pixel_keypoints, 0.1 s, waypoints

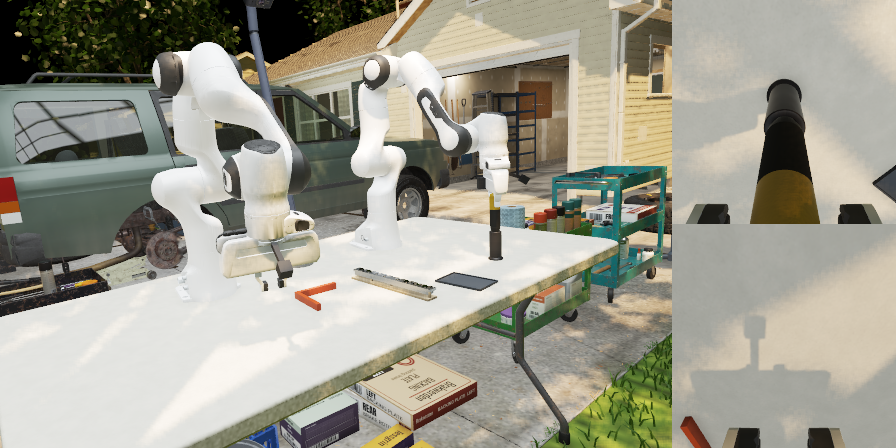R -129 121 961, 3 95 31, -92 15 -37, 24. L 518 -73 1538, 8 98 18, -12 19 -97, 55. Camera 447, -8 -98 -19

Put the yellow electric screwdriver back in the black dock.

R432503500 L656388495659446495654442495
